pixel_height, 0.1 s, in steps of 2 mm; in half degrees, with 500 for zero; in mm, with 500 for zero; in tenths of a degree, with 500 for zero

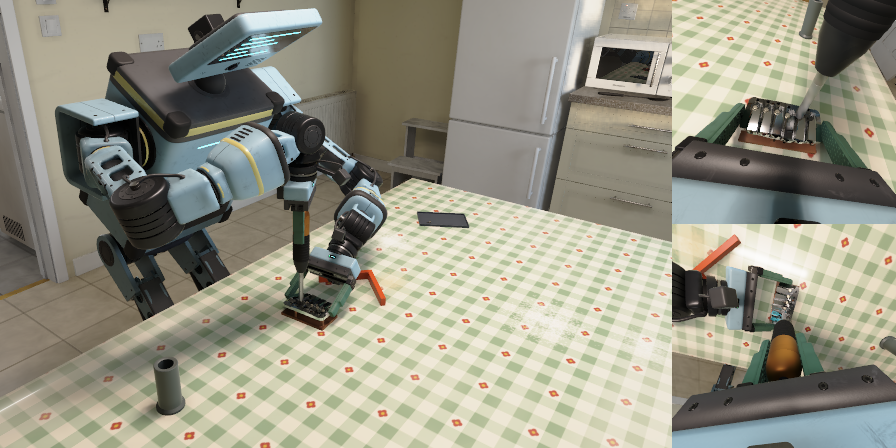R -58 472 992, 0 100 1, -10 1 -99, 34. L -36 636 994, -46 51 -73, -84 0 54, 104. Base. Camera 1429, 1 41 91, 100 -3 0

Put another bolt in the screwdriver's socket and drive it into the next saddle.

R299232478499500500466 L310301396500500500495 B500500500
